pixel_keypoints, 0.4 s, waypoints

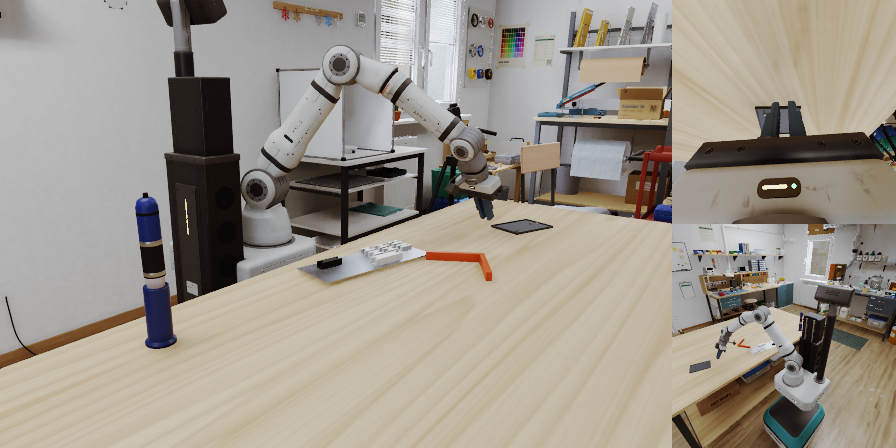R 409 -26 1410, 36 78 52, -62 -21 76, 11. Base. Camera 1147, 0 -97 -25

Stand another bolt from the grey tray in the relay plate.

R675441548694482554685479553
